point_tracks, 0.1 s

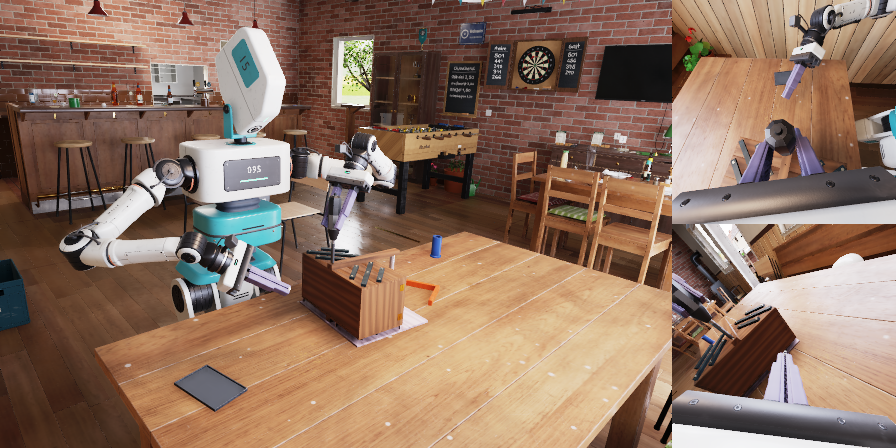R -135 171 1208, 81 44 38, -16 79 -59, 2. L -11 0 1300, -36 91 -22, -82 -20 53, 34. Base. Camera 1457, 4 -95 -30
0: (242.3, 269.9, 1.163)
1: (284.2, 284.8, 1.214)
2: (282.3, 292.1, 1.201)
10: (346.2, 184.9, 1.327)
11: (323.3, 221.0, 1.315)
12: (339.1, 224.8, 1.286)
base: (0.000, 0.000, 0.000)

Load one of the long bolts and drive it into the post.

0: (246.5, 268.7, 1.169)
1: (289.1, 280.9, 1.219)
2: (288.3, 287.3, 1.206)
10: (346.1, 186.5, 1.327)
11: (324.7, 223.0, 1.312)
12: (337.6, 226.1, 1.289)
